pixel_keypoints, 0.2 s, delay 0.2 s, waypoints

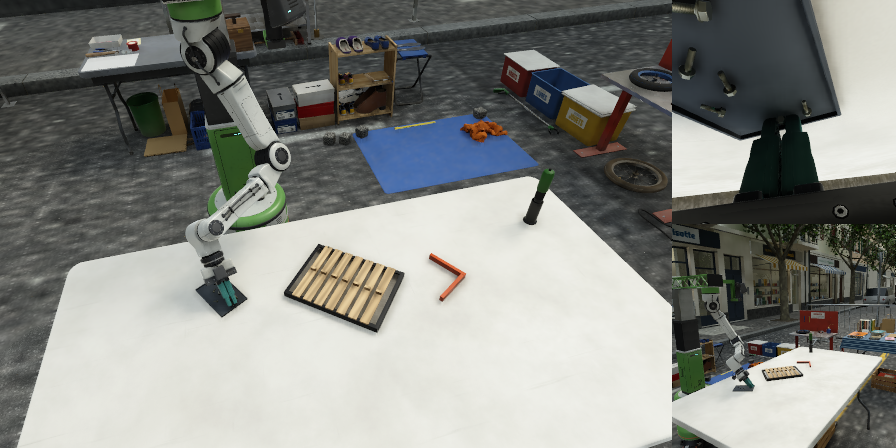R -320 233 1247, 36 92 12, 85 -38 37, 6. Base. Camera 1032, -3 -73 -68

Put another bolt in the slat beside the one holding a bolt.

R379556495392611496397607494 B500500500
